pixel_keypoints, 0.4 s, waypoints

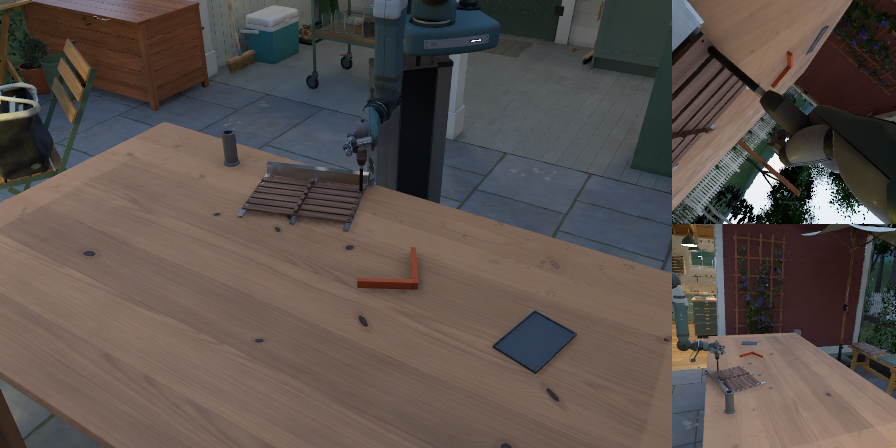R 11 -198 1595, -89 36 -30, 46 56 -69, 0, tips 35 63 103, 20 37 69, 5 35 70. Base. Camera 880, -1 -83 -55

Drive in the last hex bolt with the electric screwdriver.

R544363502502381502505386502t499502499i500510486m501509488 B500500500
